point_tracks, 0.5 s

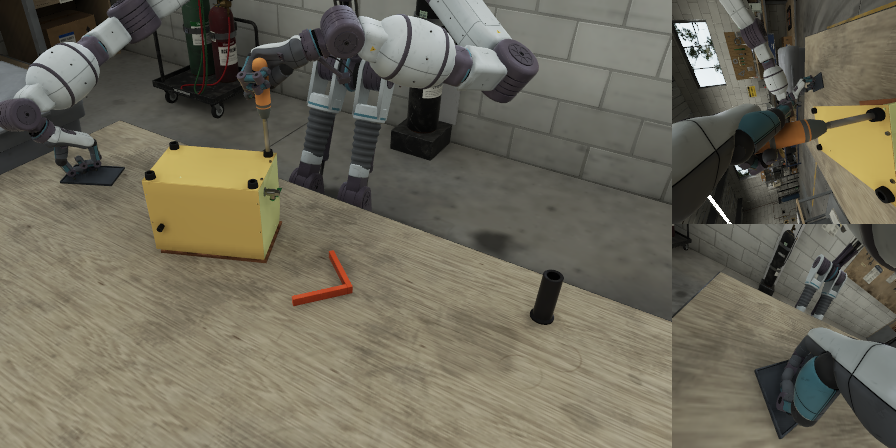R -716 -143 1658, -1 81 59, 81 -34 48, 0, tips 24 49 132, 28 66 134, 8 53 89. L -201 -263 1216, -61 76 -25, 74 42 -53, 0, tips 85 -118 98, 31 -39 87, 7 -40 73. Base. Camera 856, 0 -81 -58
0: (72.5, 134.9, 1.588)
1: (79.8, 173.9, 1.653)
2: (87.0, 171.8, 1.663)
3: (0.024, 0.049, 0.132)
4: (0.028, 0.066, 0.134)
5: (0.008, 0.053, 0.089)
10: (275.1, 57.4, 1.245)
11: (241.9, 98.3, 1.210)
12: (235.6, 95.4, 1.221)
13: (0.085, -0.118, 0.098)
14: (0.031, -0.039, 0.087)
15: (0.007, -0.040, 0.073)
base: (0.000, 0.000, 0.000)

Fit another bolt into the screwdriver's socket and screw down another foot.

0: (70.9, 131.1, 1.580)
1: (78.3, 170.4, 1.646)
2: (85.5, 168.3, 1.655)
3: (0.025, 0.053, 0.131)
4: (0.029, 0.063, 0.133)
5: (0.008, 0.055, 0.083)
10: (275.0, 60.1, 1.248)
11: (241.6, 100.7, 1.212)
12: (235.3, 97.7, 1.223)
13: (0.084, -0.118, 0.099)
14: (0.032, -0.040, 0.081)
15: (0.007, -0.046, 0.069)
